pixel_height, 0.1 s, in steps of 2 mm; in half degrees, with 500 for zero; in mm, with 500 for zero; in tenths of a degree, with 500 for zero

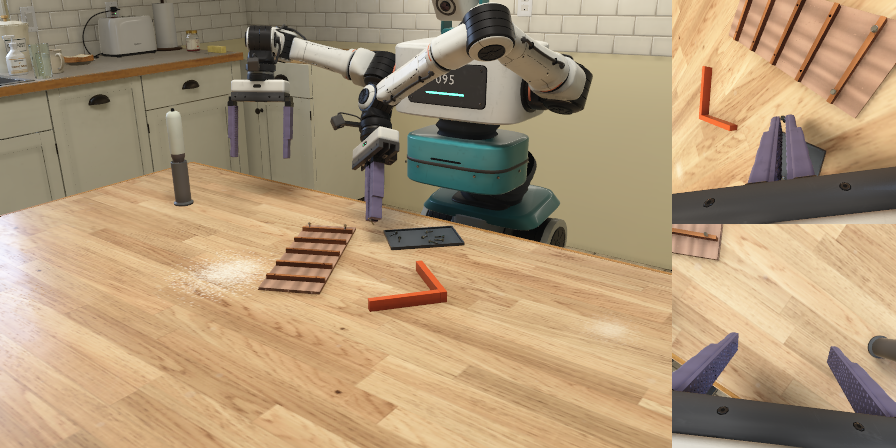R -191 387 1516, -5 97 -23, -97 0 23, 117. L 61 457 1261, -6 77 -63, -42 56 72, 6. Base. Camera 1275, -1 35 94, 100 3 0

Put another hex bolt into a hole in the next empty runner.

R259152444 L363214409503478522499 B500500500
